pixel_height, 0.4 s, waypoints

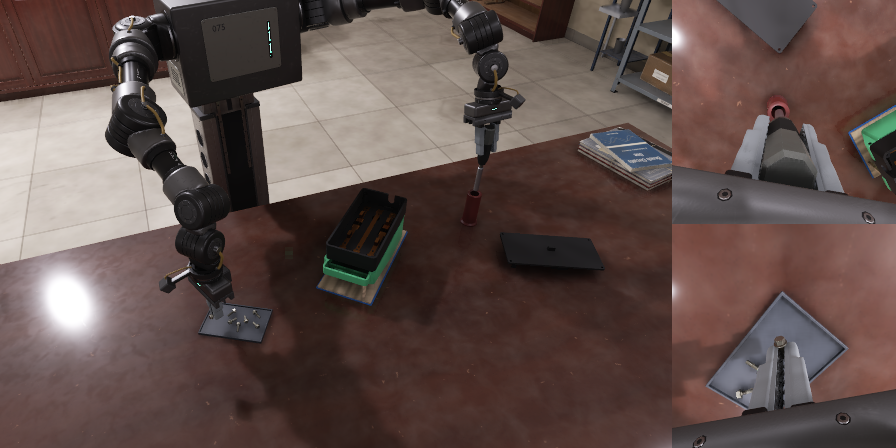R -269 875 742, 0 100 0, -68 0 73, 4. L 384 675 1111, 9 97 -22, -92 0 -39, 29. Base. Camera 922, 0 64 77, 100 0 0

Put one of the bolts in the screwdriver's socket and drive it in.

R221304048502489494496 L479147252500500500471 B500500500
